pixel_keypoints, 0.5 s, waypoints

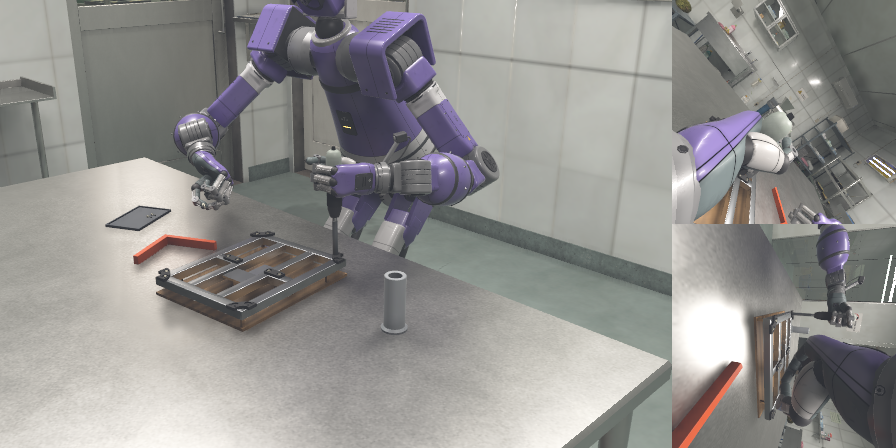R -291 -32 1608, -30 81 -51, 93 12 -35, 0, tips 17 40 106, 19 53 108, 7 44 71, -10 41 63. L -59 -114 1475, -90 -18 40, 44 -28 85, 0, tips 35 -65 103, 20 -39 66, 6 -38 66, -9 -35 61. Base. Camera 636, -1 -94 -35

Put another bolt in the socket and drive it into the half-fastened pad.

R388414500t500501499i500499500m500500500r500500500 L524431501472415500468418500t500499499i501492490m500491493r499491493
